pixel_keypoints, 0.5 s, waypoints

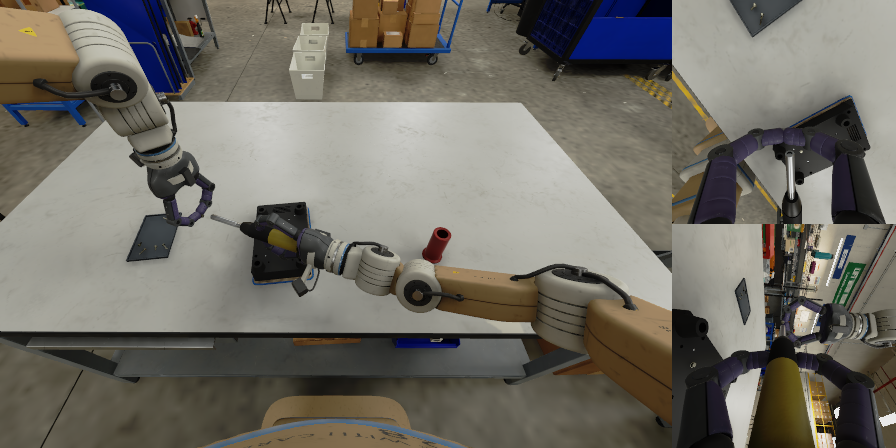R -148 14 523, -93 -28 23, -2 -60 -80, 23, tips 0 -22 130, 0 18 131. L -277 -15 558, 1 62 79, 38 -73 57, 0, tips 0 6 129, 0 -6 130. Base. Head 0 50. Camera 572, 0 -64 -77

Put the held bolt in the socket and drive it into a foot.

R479537499424516488420502511t500519488i500471479 L343420500373480503365495496t500496497i500503499 B500500500
